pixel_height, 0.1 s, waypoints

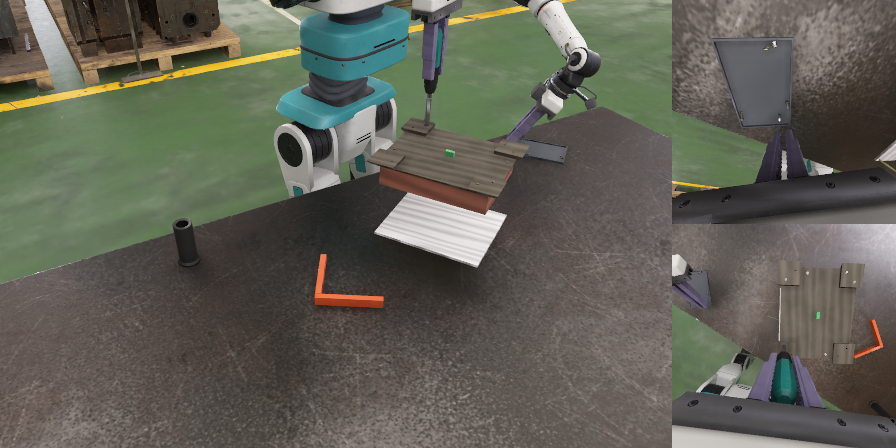R 204 480 1200, 2 100 -2, -59 0 -81, 27. L 476 758 1424, -48 87 15, -29 0 -96, 8. Base. Camera 802, 0 59 81, 100 0 0

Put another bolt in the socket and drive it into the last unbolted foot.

R431071319500404499473 L512137043500500500501 B500500500
